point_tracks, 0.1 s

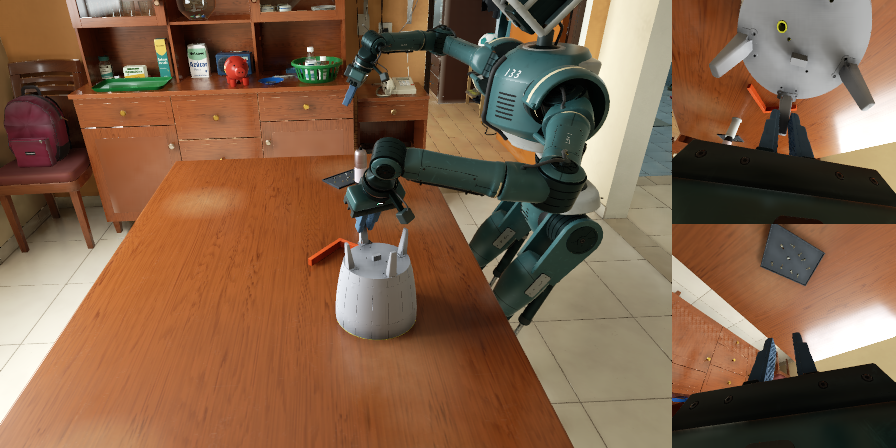R 39 -420 1694, -38 75 53, -26 47 -85, 25. L 62 2 1072, -16 58 80, -92 22 -34, 14. Base. Camera 716, -3 -88 -48
0: (361.1, 67.1, 1.630)
1: (348.1, 97.9, 1.713)
2: (345.0, 101.3, 1.675)
10: (376.4, 188.5, 0.976)
11: (356.7, 225.5, 1.066)
12: (370.8, 222.1, 1.078)
base: (0.000, 0.000, 0.000)

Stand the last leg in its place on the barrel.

0: (361.1, 67.1, 1.631)
1: (348.1, 97.9, 1.713)
2: (345.0, 101.3, 1.676)
10: (376.8, 192.3, 0.980)
11: (360.1, 228.1, 1.072)
12: (368.4, 226.1, 1.079)
